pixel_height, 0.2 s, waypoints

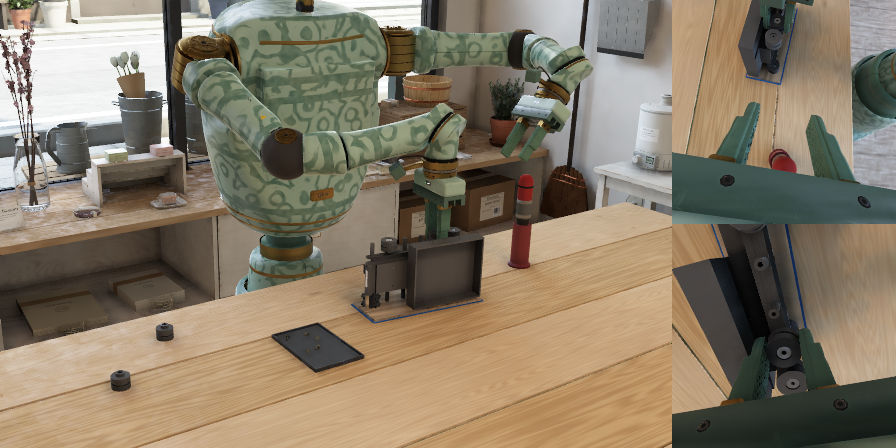R 199 555 1556, 0 100 0, -44 0 90, 29. L 368 425 1692, -53 77 -35, -46 8 88, 46. Base. Camera 680, 0 32 95, 100 -1 0

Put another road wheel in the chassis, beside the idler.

R435235125500500500515 L515151256
